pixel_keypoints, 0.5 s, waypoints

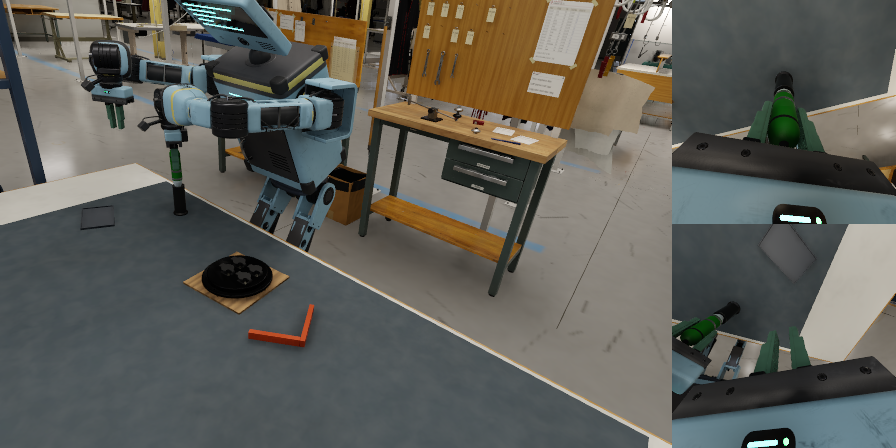R -705 -321 1355, -9 88 47, -99 -14 8, 16. L -530 -199 1386, -9 88 47, -38 -47 80, 33. Base. Camera 1466, 10 -88 -47

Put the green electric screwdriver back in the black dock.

R276293500288352499276349500 L336354499338401507340415490 B500500500
